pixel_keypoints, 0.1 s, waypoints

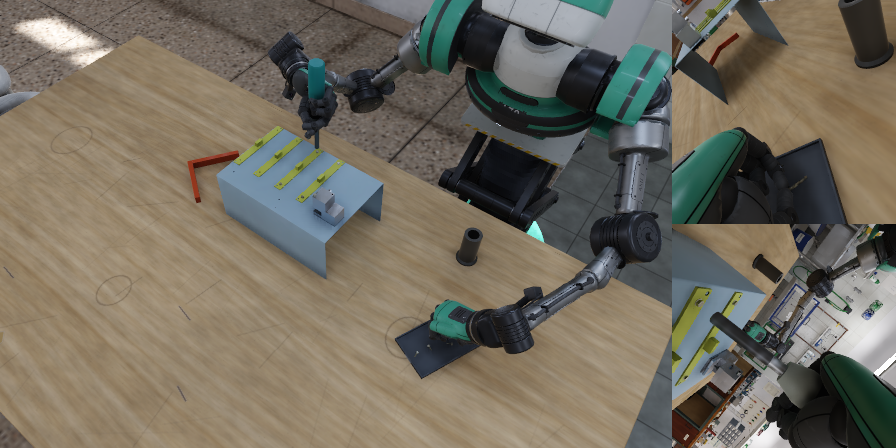R -54 -190 1115, -22 83 -52, 97 25 -1, 0, tips 15 50 120, 23 45 124, 5 37 118, -10 39 72, -22 38 70. L 229 223 1096, 1 62 79, 68 57 -46, 0, tips 18 -39 107, 19 -52 107, 6 -44 67, -10 -42 60, -21 -40 54. Base. Camera 1013, -1 -62 -78

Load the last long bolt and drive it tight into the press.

R486298500468358500478362500t514524485i491476485m499495496r500501493l501502490 L626617502619668501613656503t500498499i500502499m501500499r500500500l500500500 B500500500
